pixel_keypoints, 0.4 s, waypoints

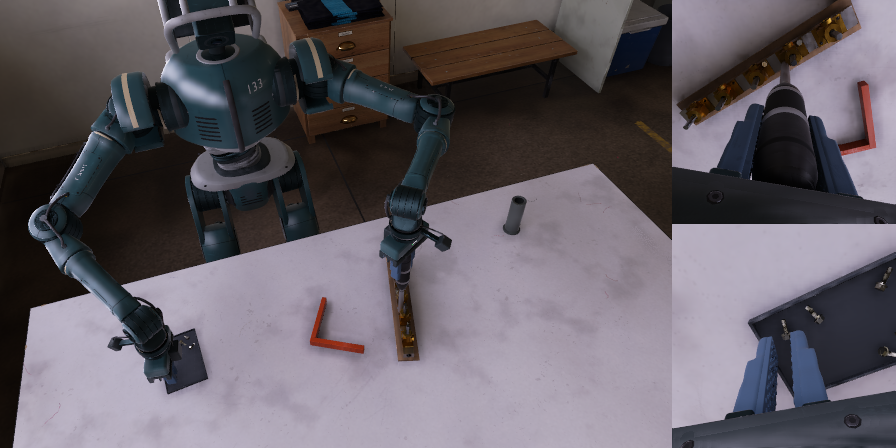R -377 346 1202, 5 69 72, -18 -70 69, 13. L 148 100 1178, 3 68 73, -68 55 -48, 33. Base. Camera 1123, -5 -69 -72

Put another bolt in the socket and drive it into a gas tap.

R320682500 L568512502562569508567561495 B500500500
